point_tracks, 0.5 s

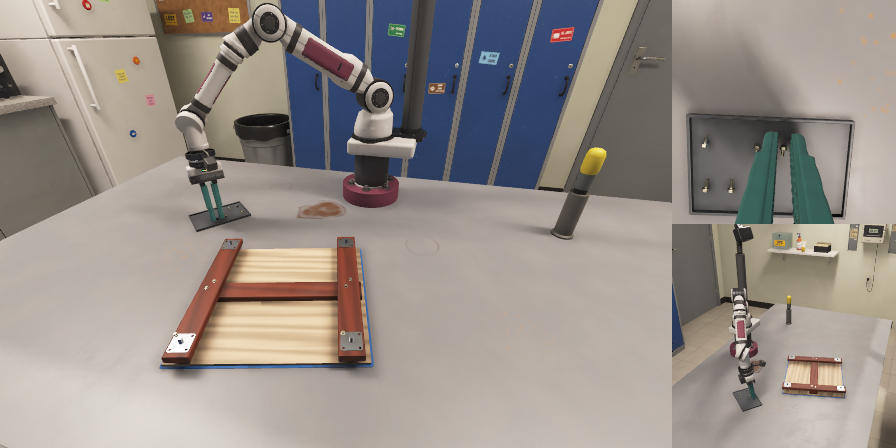R -322 -24 841, 9 91 41, -86 28 -43, 10. Camera 434, -2 -85 -52
0: (204.1, 170.6, 0.792)
1: (221.5, 212.5, 0.848)
2: (210.1, 215.5, 0.835)

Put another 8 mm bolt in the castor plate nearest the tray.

0: (205.0, 172.8, 0.795)
1: (222.3, 214.3, 0.851)
2: (211.0, 217.4, 0.838)
